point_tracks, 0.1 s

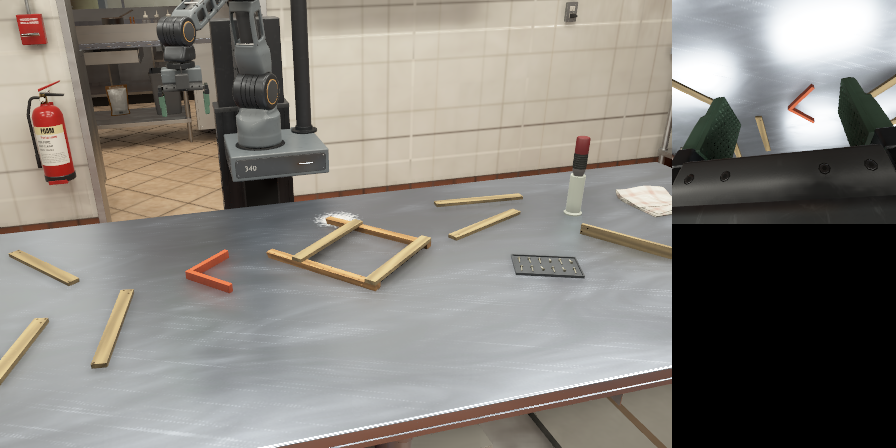R -380 -290 1487, 2 92 38, 97 -11 22, 94. Base. Camera 638, -2 -92 -40
0: (179.0, 59.6, 1.441)
1: (161.6, 110.0, 1.474)
2: (207.7, 106.9, 1.499)
base: (0.000, 0.000, 0.000)

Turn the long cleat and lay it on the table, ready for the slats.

0: (179.7, 60.3, 1.440)
1: (162.2, 110.8, 1.473)
2: (208.3, 107.5, 1.499)
